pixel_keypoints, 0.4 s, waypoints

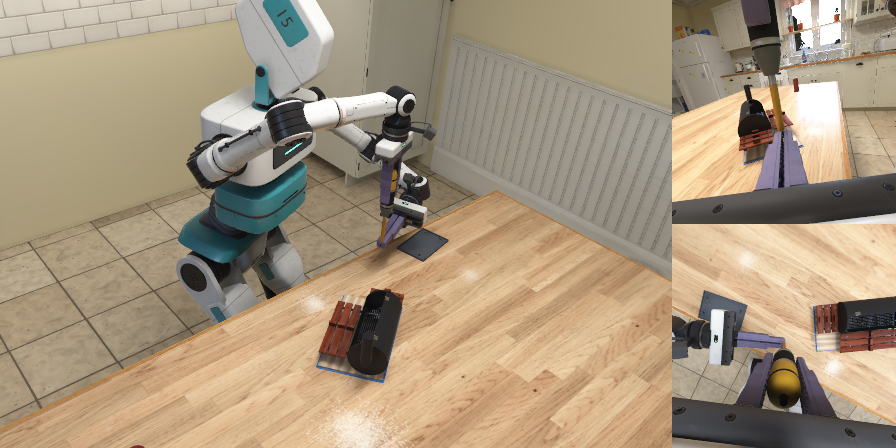R 136 -76 1618, -6 83 55, -48 46 -75, 36. L 128 50 1714, -48 60 -64, -88 -31 37, 3. Base. Camera 1094, 6 -83 -55

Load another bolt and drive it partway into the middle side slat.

R556395500554450498548462503 L563494505540523499550527498 B500500500
